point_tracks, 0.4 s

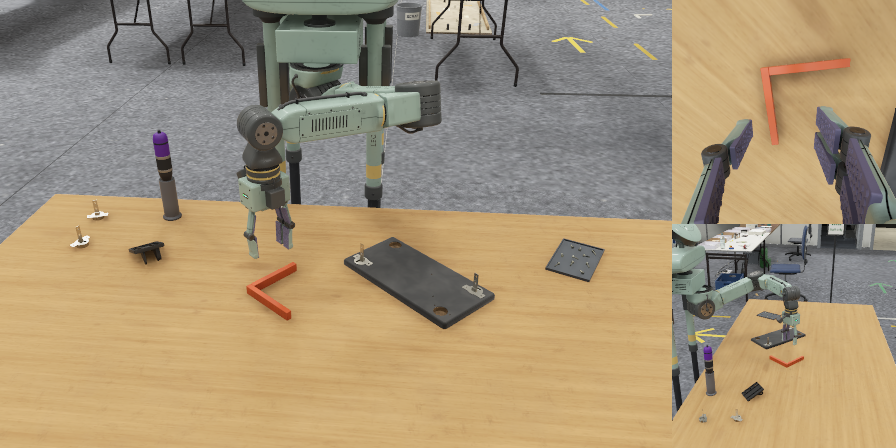R -134 39 1250, 2 87 49, 78 -32 53, 60. Base. Camera 788, -1 -87 -50
0: (263.7, 188.7, 1.191)
1: (251.1, 249.3, 1.229)
2: (284.6, 236.0, 1.271)
base: (0.000, 0.000, 0.000)

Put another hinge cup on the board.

0: (227.6, 176.7, 1.246)
1: (216.3, 234.9, 1.285)
2: (249.6, 222.6, 1.327)
